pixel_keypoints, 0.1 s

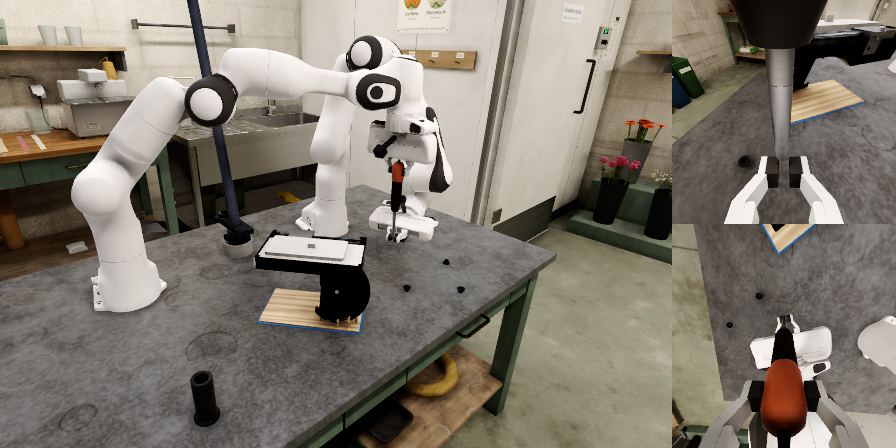R 172 -149 1104, -2 92 39, -75 -27 60, 34. L 172 40 1197, -48 58 -66, -87 -21 44, 9. Camera 649, 2 -91 -41

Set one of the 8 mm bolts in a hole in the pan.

R565349499568418502555413496 L570485500551516502561520498
